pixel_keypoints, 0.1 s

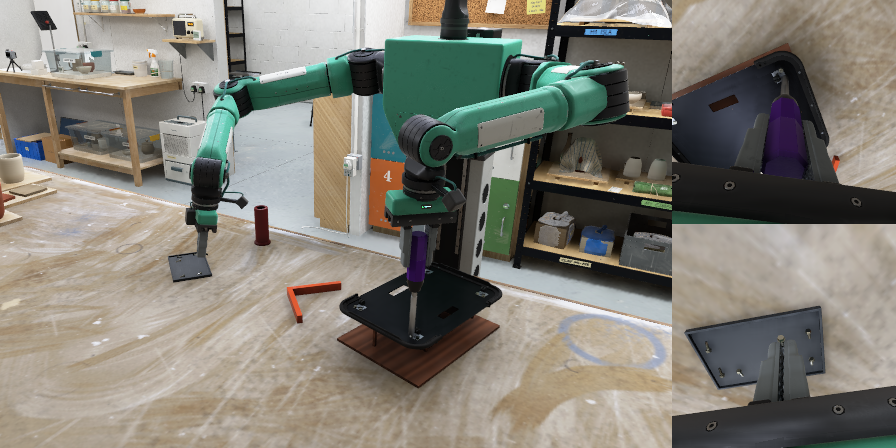R -345 71 1391, -16 94 31, 36 34 -87, 2. L 139 59 939, -2 91 42, -98 7 -19, 29. Base. Camera 650, 1 -92 -38

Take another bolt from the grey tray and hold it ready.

R376472480379535488380542482 L585456503573553506585551500 B500500500
